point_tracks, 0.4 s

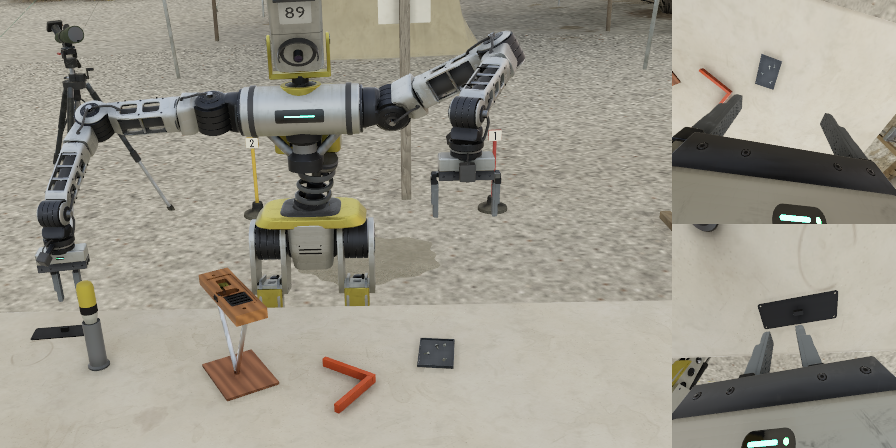R -636 169 1845, 5 93 38, -99 10 -11, 32. L 268 -28 1606, 4 92 38, 100 -2 -7, 110. Base. Camera 922, -4 -93 -38
0: (60.0, 248.0, 1.800)
1: (80.4, 292.6, 1.848)
2: (57.9, 294.9, 1.842)
10: (465.0, 154.1, 1.561)
11: (495.4, 208.8, 1.601)
12: (432.4, 209.9, 1.611)
base: (0.000, 0.000, 0.000)

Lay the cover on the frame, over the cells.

0: (52.0, 267.2, 1.818)
1: (71.9, 311.4, 1.864)
2: (49.8, 313.1, 1.861)
10: (465.0, 154.2, 1.561)
11: (495.4, 208.9, 1.601)
12: (432.4, 209.9, 1.611)
